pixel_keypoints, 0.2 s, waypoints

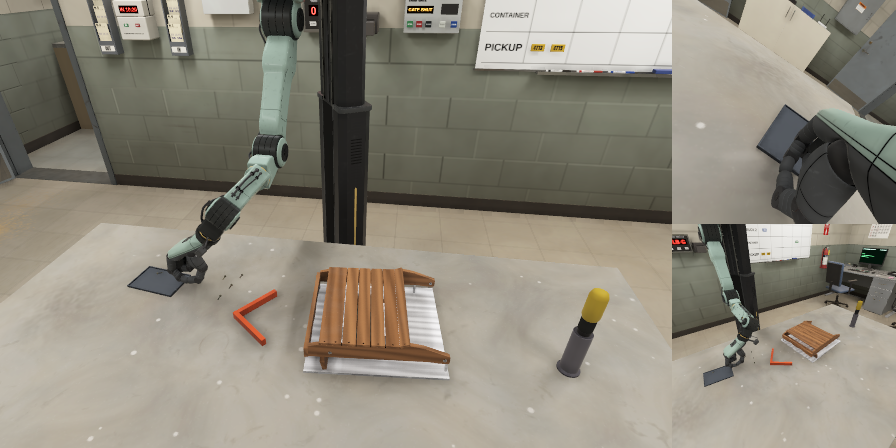R -415 165 1165, -2 87 49, -96 -15 23, 0, tips 22 47 128, 25 63 131, 8 53 78, -13 50 69. Base. Camera 768, -1 -85 -53

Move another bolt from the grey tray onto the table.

R361536495372588498367586499t501503498i501497498m500499500r500500500 B500500500
